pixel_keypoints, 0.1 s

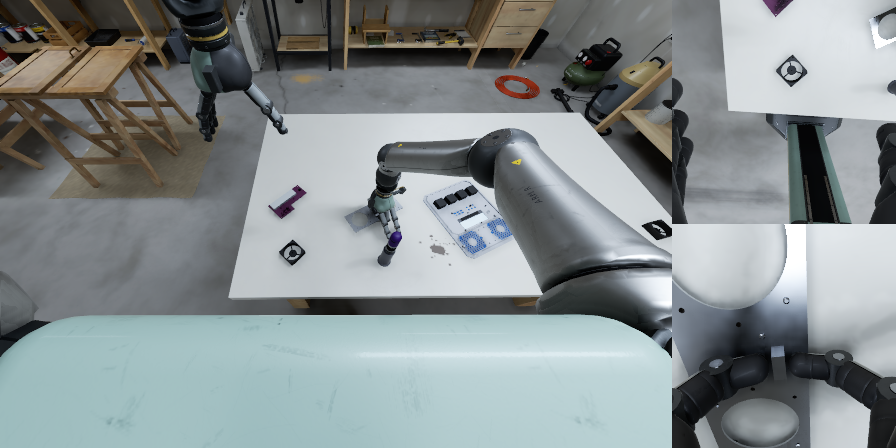R 166 -30 892, 2 53 85, 49 73 -47, 12, tips 0 -19 129, 23 102 130, 0 11 131, -23 103 129. L -188 -201 465, 0 50 87, 100 0 0, 126, tips 0 76 145, 23 -74 147, 0 -74 147, -23 -74 147. Base. Head 0 60. Camera 771, 0 -49 -87

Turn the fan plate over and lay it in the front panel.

R545459500539485497542489503t500505500i500501500m500495500r500500500 L383257500 B500500500
